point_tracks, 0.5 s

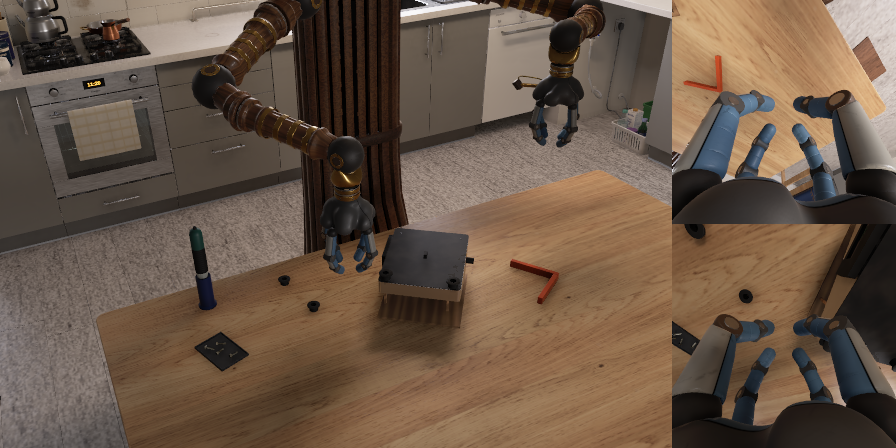R 32 89 1614, 4 86 52, 76 31 -57, 45, tips 0 -33 179, 32 0 179, 0 32 179, -33 0 179. L 603 -243 1864, 4 86 51, -43 -45 79, 44, tips 0 32 179, 32 0 179, 0 -32 179, -32 0 179. Base. Camera 1832, -4 -86 -51
0: (346.9, 217.1, 1.552)
1: (337.9, 255.3, 1.632)
2: (358.8, 264.5, 1.595)
3: (0.000, -0.033, 0.179)
4: (0.032, 0.000, 0.179)
5: (0.000, 0.032, 0.179)
6: (-0.033, 0.000, 0.179)
10: (556.9, 94.9, 1.802)
11: (543.5, 132.1, 1.889)
12: (559.2, 140.1, 1.839)
13: (0.000, 0.032, 0.179)
14: (0.032, 0.000, 0.179)
15: (0.000, -0.032, 0.179)
16: (-0.032, 0.000, 0.179)
base: (0.000, 0.000, 0.000)

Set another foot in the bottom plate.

0: (310.7, 228.1, 1.581)
1: (307.6, 263.5, 1.667)
2: (319.7, 276.1, 1.619)
3: (0.000, -0.032, 0.178)
6: (-0.032, 0.000, 0.179)
10: (556.9, 94.8, 1.802)
11: (543.5, 132.0, 1.889)
12: (559.3, 140.0, 1.838)
13: (0.000, 0.031, 0.179)
14: (0.033, 0.000, 0.179)
15: (0.000, -0.033, 0.179)
